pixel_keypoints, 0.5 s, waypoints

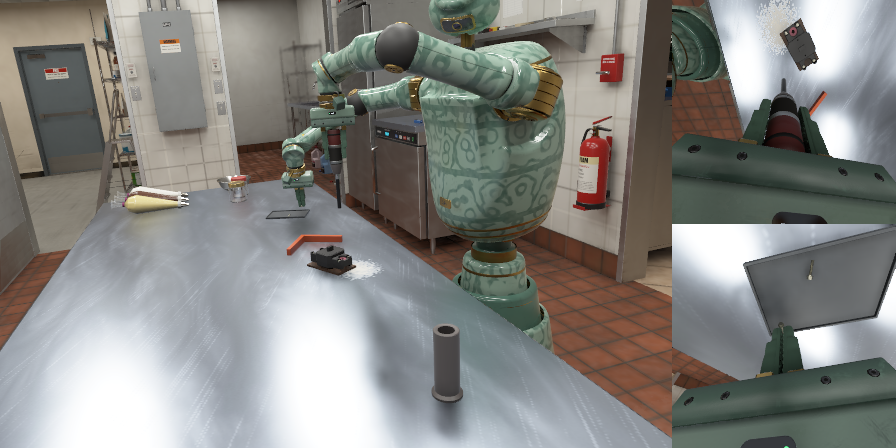R -128 -79 1860, 12 87 48, -99 6 14, 2. L -1 -183 1295, 8 96 28, -100 7 2, 34. Base. Camera 480, -8 -96 -28

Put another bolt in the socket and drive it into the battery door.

R457409456470456445467458443 L495324500490395500507393500 B500500500
